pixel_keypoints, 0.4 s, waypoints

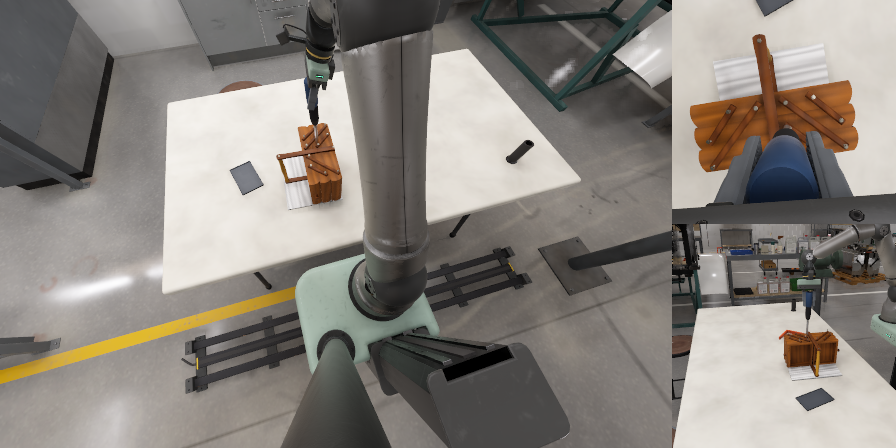R -75 -362 656, -26 42 87, -14 -91 40, 34. Base. Camera 800, 0 -40 -91

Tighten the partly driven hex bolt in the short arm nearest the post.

R481250503475323506473308499
